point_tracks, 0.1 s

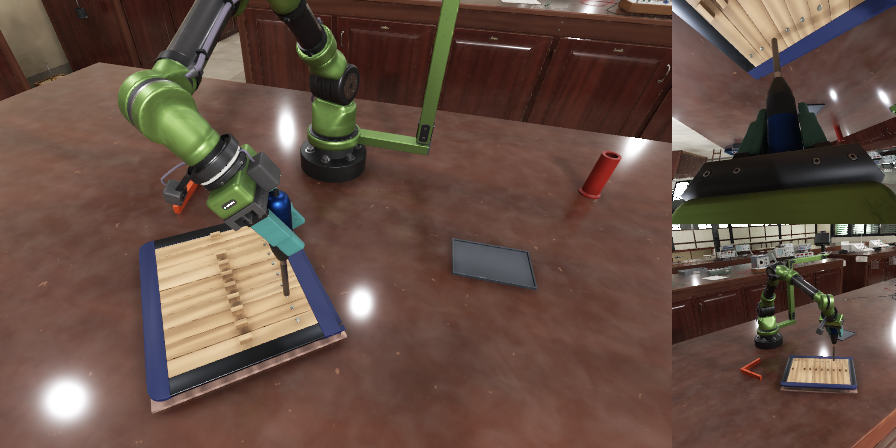R -61 11 497, 56 60 58, -6 -66 75, 40. Camera 508, 2 -75 -66
0: (227.2, 171.7, 0.427)
1: (289.8, 246.5, 0.474)
2: (291.2, 216.8, 0.519)

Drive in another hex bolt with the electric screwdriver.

0: (228.0, 169.8, 0.427)
1: (290.6, 242.5, 0.477)
2: (291.7, 217.9, 0.514)
